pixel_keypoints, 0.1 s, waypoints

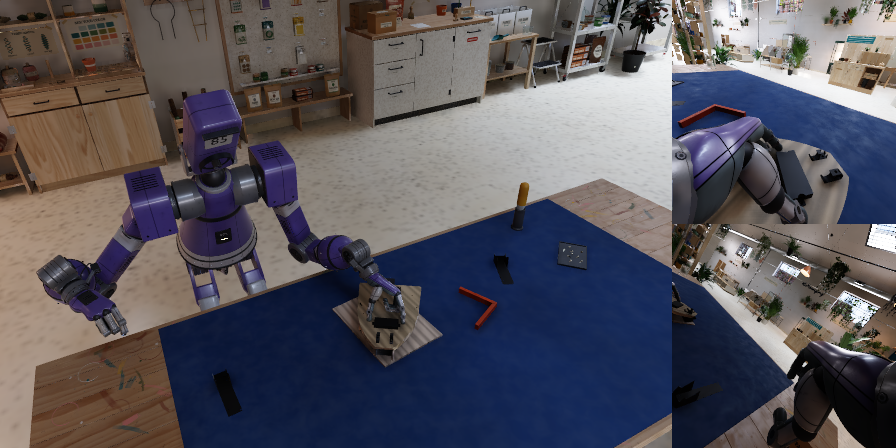R -529 275 1175, 39 88 27, 72 -10 -69, 29, tips 16 16 107, 16 77 108, 6 43 74, -10 40 66. L 151 284 1439, -6 99 -10, -99 -5 16, 59, tips 15 4 124, 15 -97 125, 6 -44 74, -10 -41 65. Base. Camera 1104, -5 -84 -54

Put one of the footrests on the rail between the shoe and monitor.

R260605499281665500289667500t500500500i500500500m500500499r500500500 L551575498538634498561636499t500499500i500499500m500500500r500501501 B501501500
